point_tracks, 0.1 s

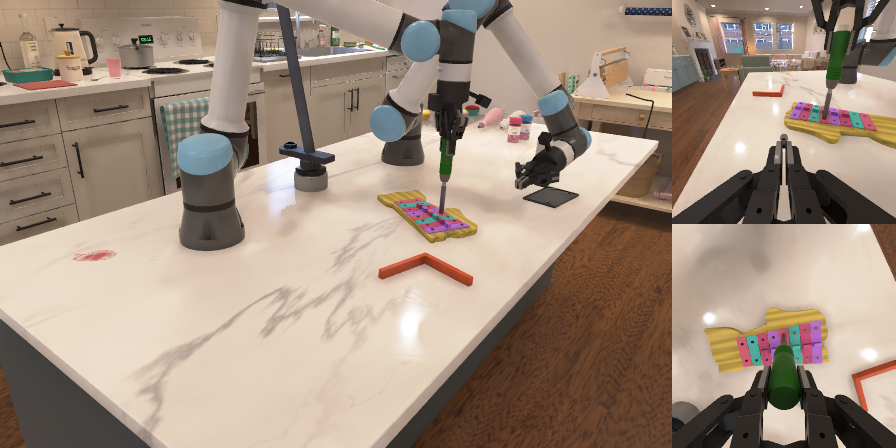R 269 -193 1257, -1 92 39, 24 38 -89, 29. L 481 -108 1341, -73 46 -51, -66 -30 68, 3. Camera 516, 1 -92 -39
0: (451.7, 91.9, 1.210)
1: (442.6, 140.2, 1.278)
2: (451.3, 145.2, 1.235)
10: (547.0, 162.3, 1.402)
11: (518.4, 179.9, 1.349)
12: (526.5, 182.0, 1.333)

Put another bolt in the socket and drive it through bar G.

0: (451.9, 88.3, 1.206)
1: (445.2, 138.3, 1.262)
2: (448.8, 140.3, 1.245)
10: (547.0, 162.3, 1.402)
11: (518.9, 180.0, 1.348)
12: (526.0, 181.9, 1.334)
